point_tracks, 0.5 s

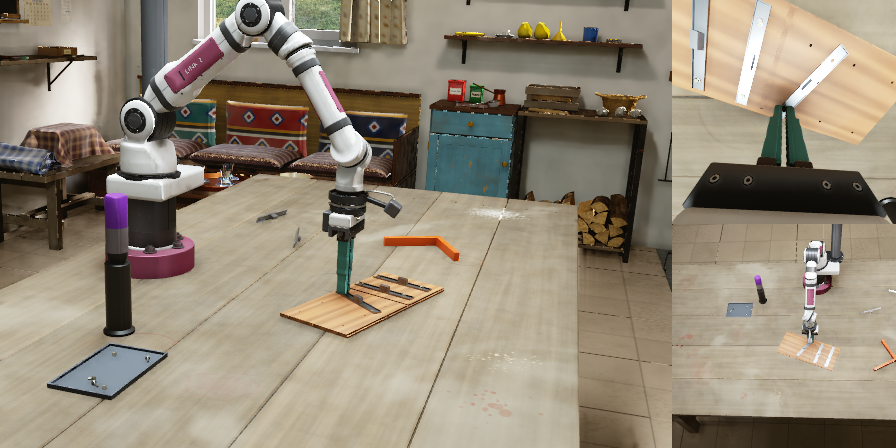R 13 110 1423, -5 97 25, -36 22 -91, 5. Camera 1242, 4 -97 -25
0: (346.2, 219.9, 1.393)
1: (345.0, 282.8, 1.434)
2: (340.1, 286.8, 1.412)

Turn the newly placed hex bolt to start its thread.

0: (346.2, 219.7, 1.392)
1: (344.5, 283.0, 1.432)
2: (340.5, 286.2, 1.414)
